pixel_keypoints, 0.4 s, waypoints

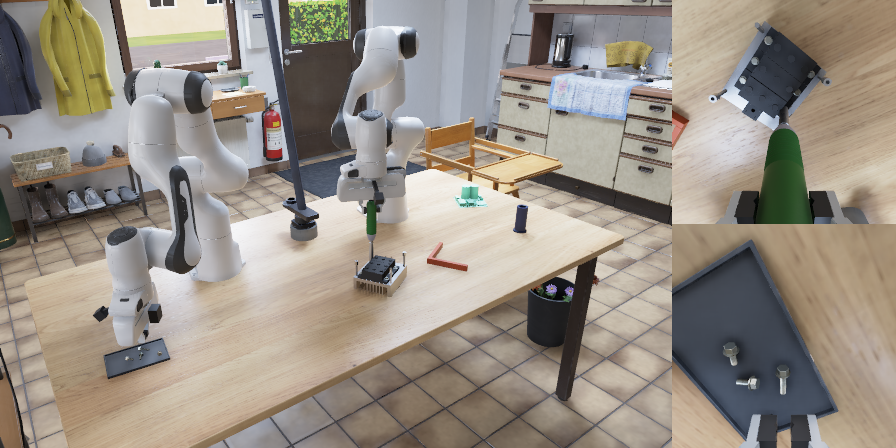R -488 280 1344, 3 91 41, -1 -41 91, 8. L 105 -45 1576, 3 92 39, -99 9 -14, 30. Camera 845, -3 -91 -41

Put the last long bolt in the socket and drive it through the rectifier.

R299603500306669497310657503 L534421502531479503537478500
